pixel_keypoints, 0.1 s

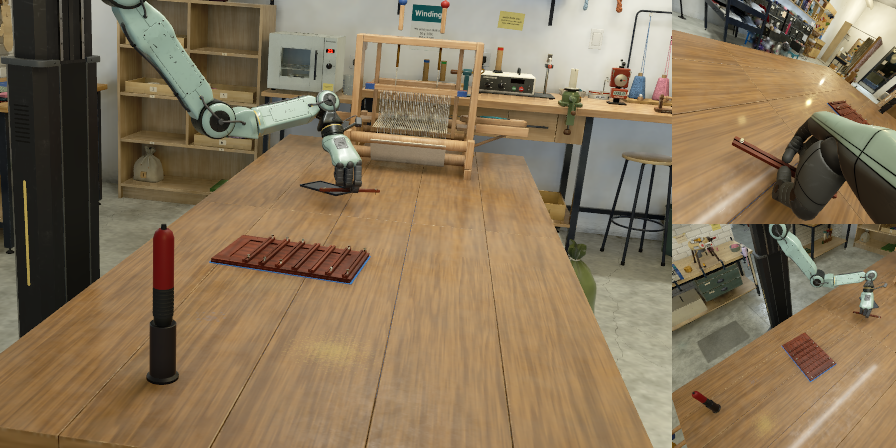R 39 -91 2225, 3 94 34, 36 31 -88, 0, tips 22 43 128, 24 70 130, 8 54 76, -13 52 67. Base. Camera 566, 7 -96 -28

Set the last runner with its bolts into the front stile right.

R511387490509447491512451491t501506498i500494497m500500500r500500500 B500500500
